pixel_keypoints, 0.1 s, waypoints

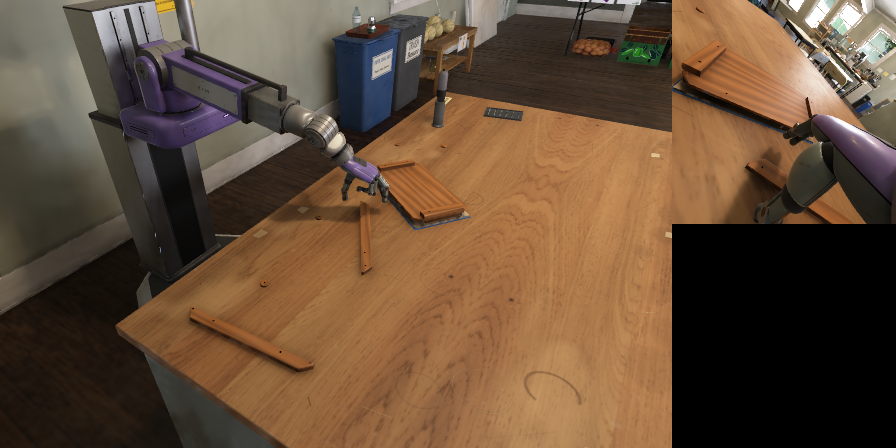R 80 -77 1233, 2 82 58, 100 2 -6, 93, tips 15 -7 122, 24 102 120, 6 103 123, -8 32 78, -18 32 70. Base. Camera 698, -2 -82 -58

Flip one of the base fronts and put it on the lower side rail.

R529401472514459472542460474t500527501i499488503m500486501r500499496l502499496 B500500500
